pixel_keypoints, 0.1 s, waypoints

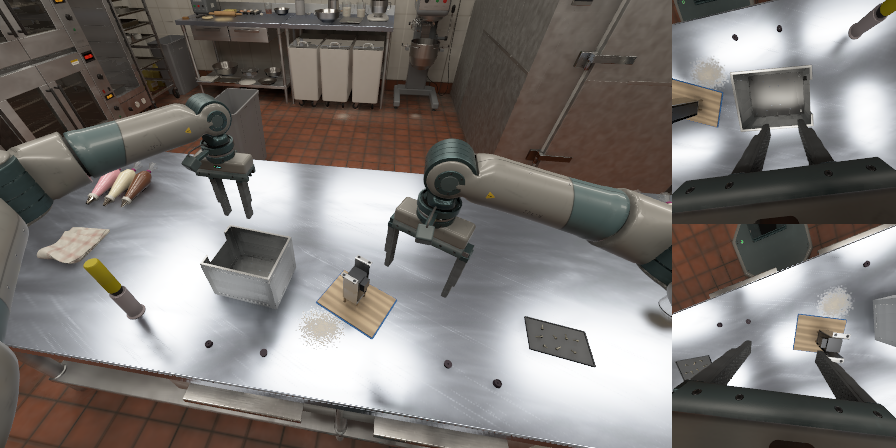R 170 105 609, 0 72 69, -80 -41 44, 119. L -259 -34 764, 0 72 69, -98 -14 14, 51. Camera 751, 0 -72 -69

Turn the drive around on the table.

R573511548586601526544540554 L374445527377497522398501526
